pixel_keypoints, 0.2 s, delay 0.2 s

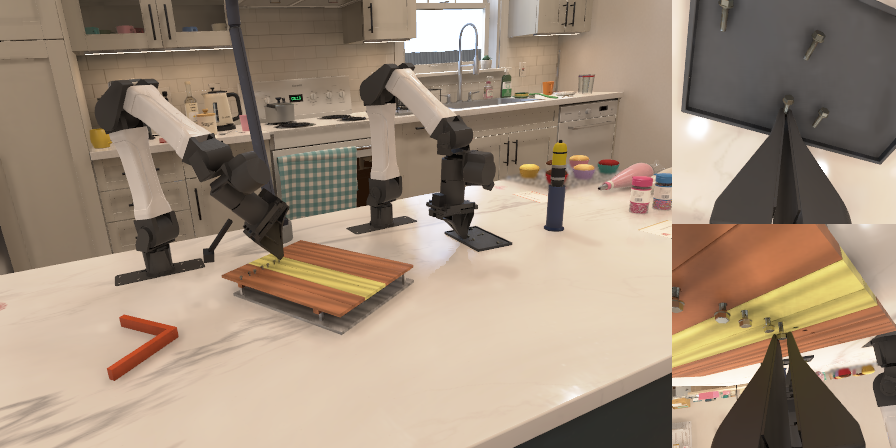R -125 65 999, 67 56 49, -44 -24 87, 6. L 319 26 1163, 2 96 28, 44 24 -86, 2. Camera 412, -7 -95 -30

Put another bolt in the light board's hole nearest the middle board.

R398499501444549497438542506 L629443500628514503624513497
